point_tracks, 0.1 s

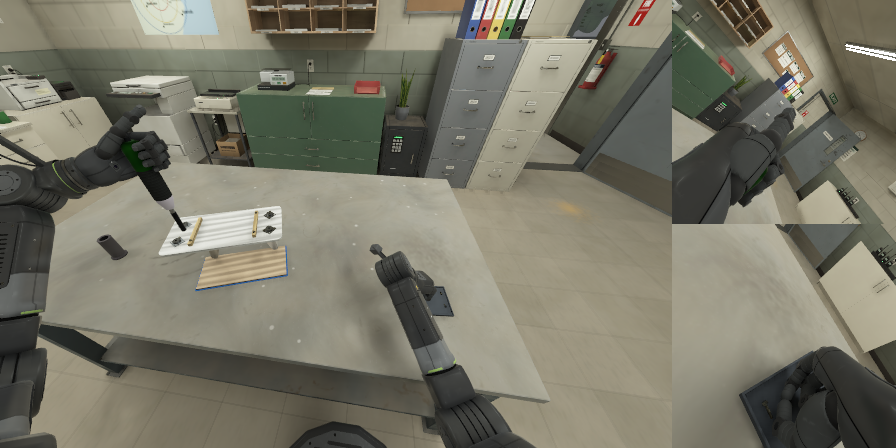R 232 223 687, 4 80 60, 89 -30 33, 0, tips 18 41 105, 19 54 106, 6 45 64, -10 43 56, -22 42 51. L -325 -143 420, 99 0 -10, -7 74 -67, 0, tips 65 -95 80, 21 -40 76, 5 -39 77, -11 -36 75, -29 -44 76. Base. Head 7 38. Camera 1377, 0 -76 -65
0: (417.6, 269.4, 0.615)
1: (408.0, 297.0, 0.684)
2: (413.1, 294.3, 0.691)
3: (0.018, 0.041, 0.105)
4: (0.019, 0.054, 0.106)
5: (0.006, 0.045, 0.064)
6: (-0.010, 0.043, 0.056)
7: (-0.022, 0.042, 0.051)
10: (104.3, 148.8, 0.432)
11: (158.2, 149.4, 0.413)
12: (164.4, 143.9, 0.426)
13: (0.065, -0.095, 0.080)
14: (0.021, -0.040, 0.076)
15: (0.005, -0.039, 0.077)
16: (-0.011, -0.036, 0.075)
17: (-0.029, -0.044, 0.076)
base: (0.000, 0.000, 0.000)
head: (0.129, 0.659)

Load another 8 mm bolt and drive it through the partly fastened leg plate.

0: (417.9, 269.0, 0.614)
1: (408.3, 296.6, 0.683)
2: (413.5, 294.0, 0.689)
3: (0.018, 0.042, 0.105)
4: (0.019, 0.053, 0.106)
5: (0.006, 0.044, 0.066)
6: (-0.010, 0.042, 0.058)
7: (-0.022, 0.041, 0.053)
10: (104.2, 147.8, 0.431)
11: (158.5, 149.0, 0.412)
12: (164.9, 143.4, 0.426)
13: (0.064, -0.096, 0.080)
14: (0.022, -0.041, 0.071)
15: (0.005, -0.041, 0.071)
16: (-0.011, -0.036, 0.071)
17: (-0.029, -0.043, 0.074)
